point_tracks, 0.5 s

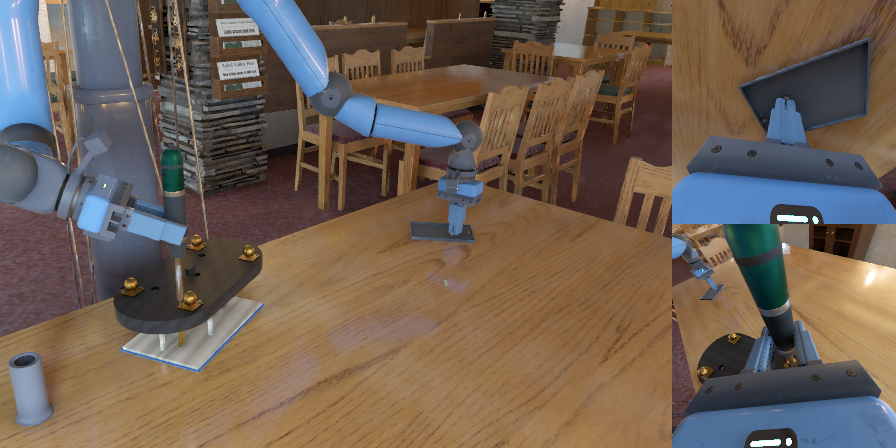R -227 6 863, 89 32 32, 19 38 -91, 30. L 287 10 1461, -3 93 37, -82 -24 53, 2. Base. Camera 573, 3 -92 -38
0: (88.6, 198.8, 0.825)
1: (175.9, 220.4, 0.885)
2: (174.1, 233.8, 0.840)
10: (459.8, 179.6, 1.416)
11: (450.4, 226.2, 1.467)
12: (458.7, 228.4, 1.455)
base: (0.000, 0.000, 0.000)

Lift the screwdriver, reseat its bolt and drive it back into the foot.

0: (88.5, 201.7, 0.826)
1: (175.2, 226.9, 0.873)
2: (174.4, 232.4, 0.855)
10: (459.8, 180.1, 1.417)
11: (450.7, 226.8, 1.467)
12: (458.4, 228.8, 1.456)
